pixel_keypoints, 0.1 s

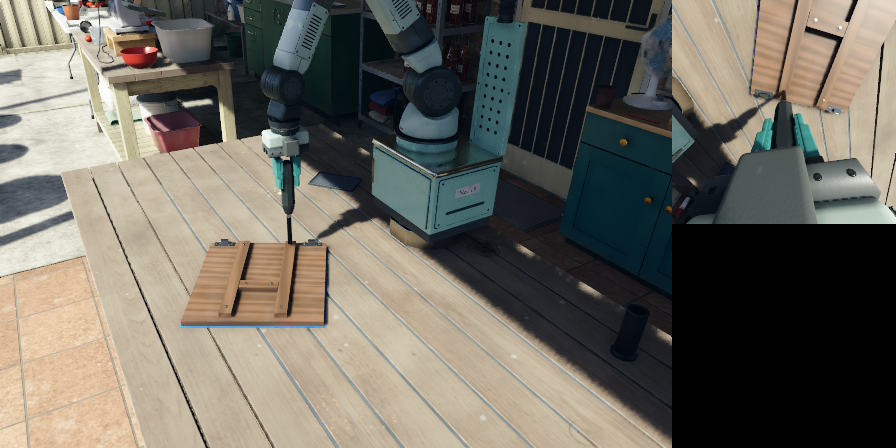R -112 -99 1245, 0 87 49, -91 20 -35, 29. Camera 729, 0 -87 -49

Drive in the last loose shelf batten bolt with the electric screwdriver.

R449363501455435497447437505
